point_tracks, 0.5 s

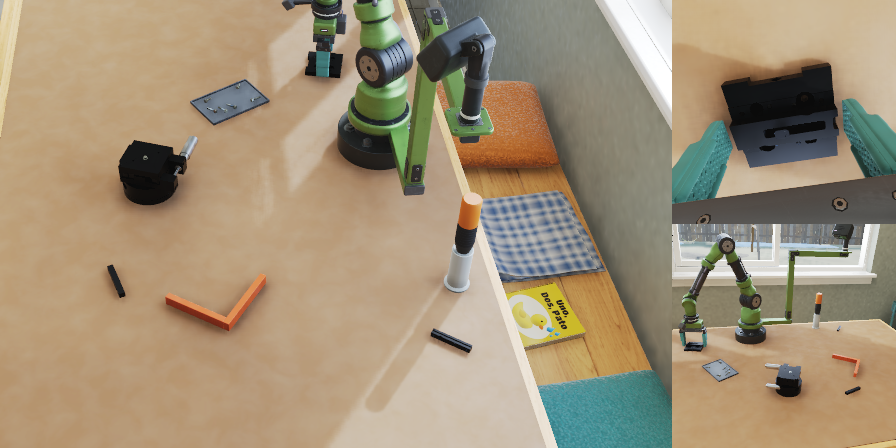R -26 -385 2284, -4 71 70, 9 -69 71, 94. Camera 1354, 4 -71 -70
0: (325.3, 12.7, 2.200)
1: (321.3, 71.6, 2.243)
2: (325.9, 43.5, 2.325)

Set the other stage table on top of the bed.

0: (325.3, 16.8, 2.208)
1: (322.1, 70.3, 2.265)
2: (325.0, 52.0, 2.318)
